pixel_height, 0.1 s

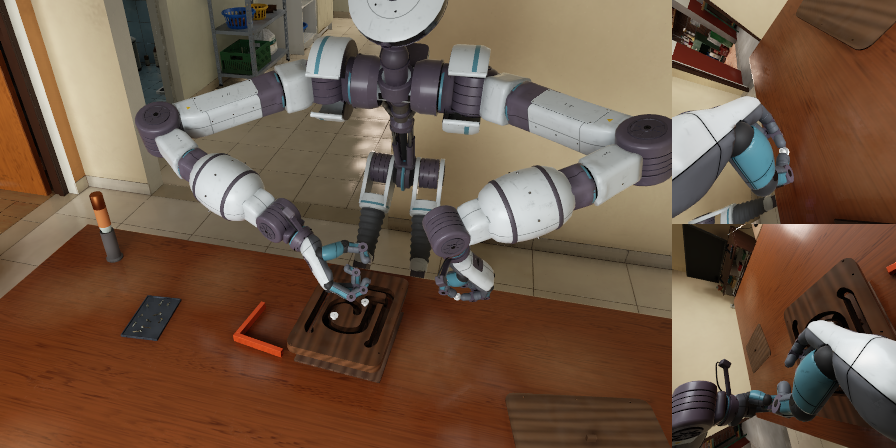R 66 780 959, 100 0 -7, -5 70 -71, 16, tips 24 33 133, 25 84 136, 9 54 93. L 279 882 986, -22 90 38, -97 -24 0, 3, tips 24 -40 134, 27 -72 135, 9 -55 81. Base. Camera 971, -1 56 83, 100 2 0

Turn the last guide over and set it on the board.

R370270191500500500501t500500500i500500500m500500500 L458294095507495505497t500496498i501504499m500500500 B500500500
